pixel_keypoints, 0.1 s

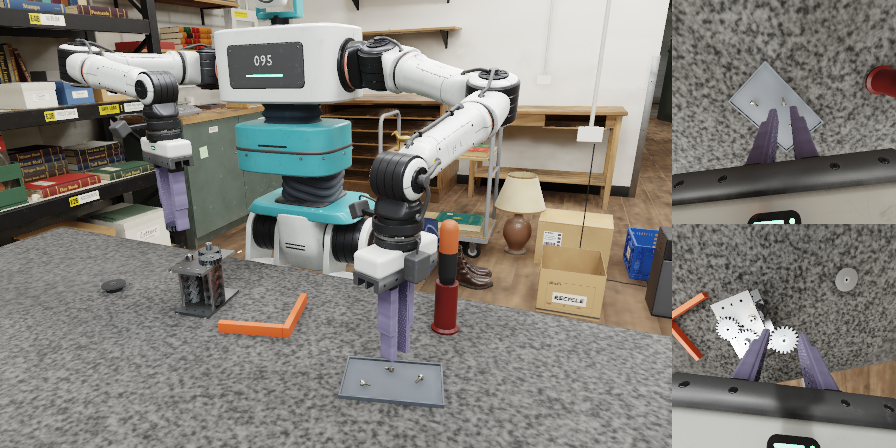R -323 -6 956, 3 95 32, -68 -22 70, 44. L 88 182 701, 2 95 32, 72 -24 65, 19. Base. Camera 451, -3 -95 -32

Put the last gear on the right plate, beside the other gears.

R336407475348501476342492474 L559584505567685504549701505 B500500500
